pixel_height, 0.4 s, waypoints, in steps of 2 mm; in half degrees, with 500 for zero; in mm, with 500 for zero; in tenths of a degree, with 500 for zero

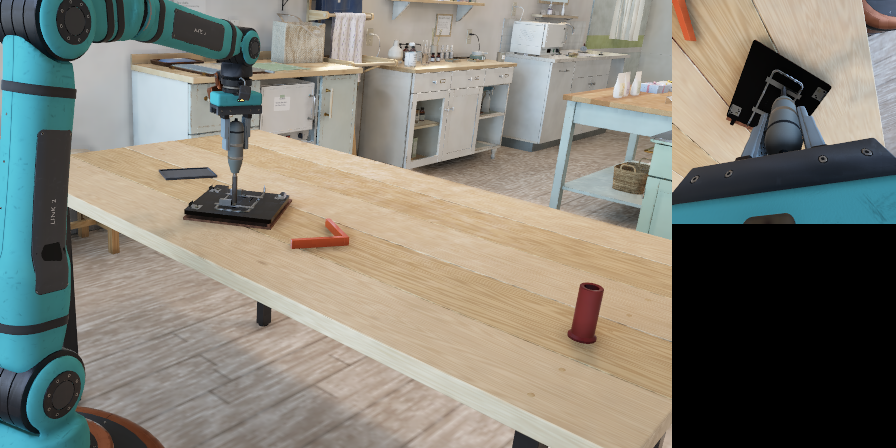R -211 358 1576, 0 100 0, -84 0 -55, 37. Base. Camera 1297, 2 32 95, 100 -7 0

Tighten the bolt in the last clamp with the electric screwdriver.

R234147466500500500490 B500500500
